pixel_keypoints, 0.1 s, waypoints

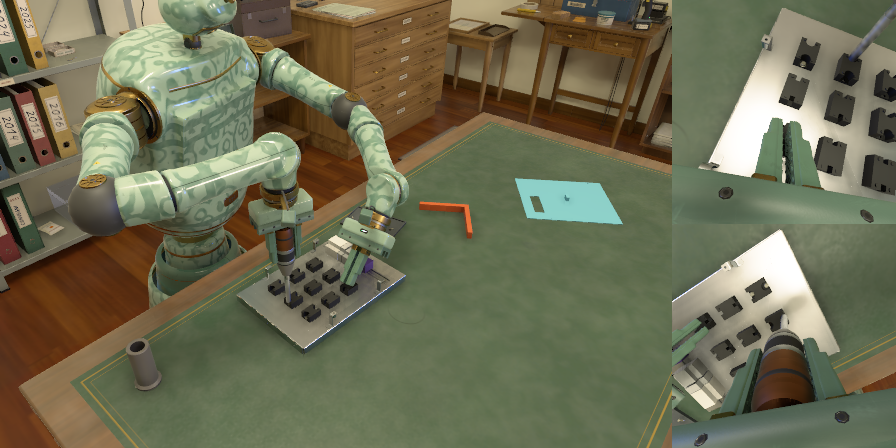R -100 56 1008, 1 83 56, -88 27 -39, 38. L 27 118 1112, -41 91 -3, -80 -34 50, 5. Base. Camera 775, -1 -82 -57

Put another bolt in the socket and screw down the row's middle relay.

R444466502460538500437548504 L534504501506575502517584499 B500500500
